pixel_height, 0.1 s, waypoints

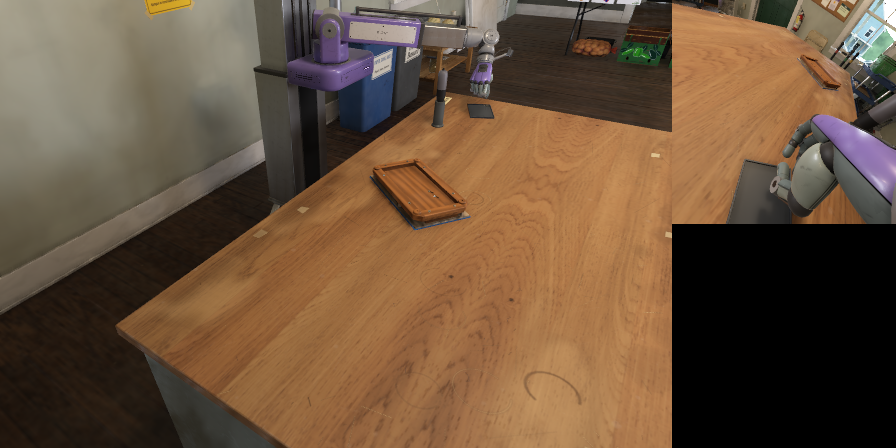R 585 625 1737, 16 99 -4, -47 4 -88, 0, tips 18 36 104, 19 60 104, 6 37 86, -8 31 78, -18 32 70. Base. Camera 698, -1 58 82, 100 2 0

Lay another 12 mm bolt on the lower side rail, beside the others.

R488102024498492507501t500500501i500500500m500500500r500500500l500500500 B499500500
